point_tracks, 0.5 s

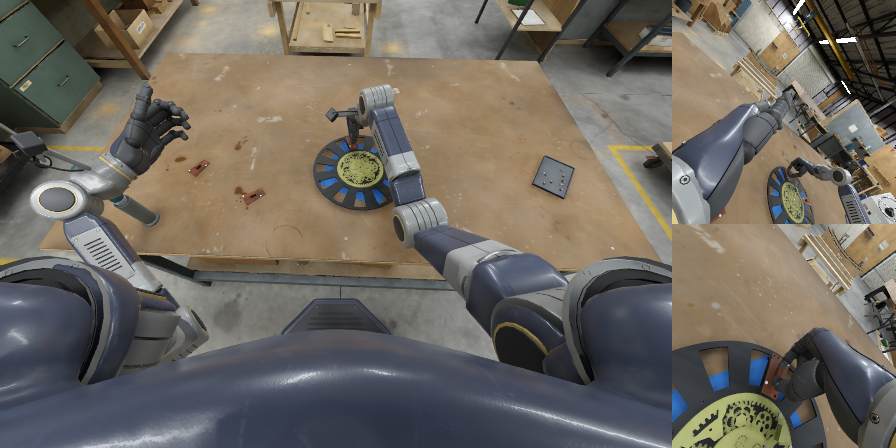R 56 -293 760, 0 43 90, -21 -88 42, 5, tips 15 33 124, 16 60 125, 6 45 63, -10 43 56, -22 42 51. L -299 -199 450, 94 -29 17, 33 87 -37, 0, tips 64 -96 80, 23 -80 104, 5 -84 111, -13 -78 105, -32 -69 91. Base. Head 0 64. Camera 1351, 0 -44 -90
0: (354.0, 104.4, 0.652)
1: (352.3, 139.3, 0.755)
2: (350.5, 134.1, 0.765)
3: (0.015, 0.033, 0.124)
4: (0.016, 0.060, 0.125)
5: (0.006, 0.045, 0.063)
6: (-0.010, 0.043, 0.056)
7: (-0.022, 0.042, 0.051)
10: (119.9, 137.0, 0.429)
11: (186.5, 127.4, 0.446)
12: (185.7, 120.4, 0.454)
13: (0.064, -0.096, 0.080)
14: (0.023, -0.080, 0.104)
15: (0.005, -0.084, 0.111)
16: (-0.013, -0.078, 0.105)
17: (-0.032, -0.069, 0.091)
base: (0.000, 0.000, 0.000)
head: (0.001, 1.111)

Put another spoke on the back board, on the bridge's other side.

0: (354.1, 108.0, 0.661)
1: (351.9, 141.2, 0.765)
2: (350.5, 136.9, 0.774)
3: (0.016, 0.045, 0.121)
4: (0.017, 0.049, 0.121)
7: (-0.021, 0.041, 0.052)
10: (119.9, 136.9, 0.429)
11: (186.6, 127.3, 0.446)
12: (185.7, 120.3, 0.454)
17: (-0.032, -0.068, 0.091)
head: (-0.001, 1.110)
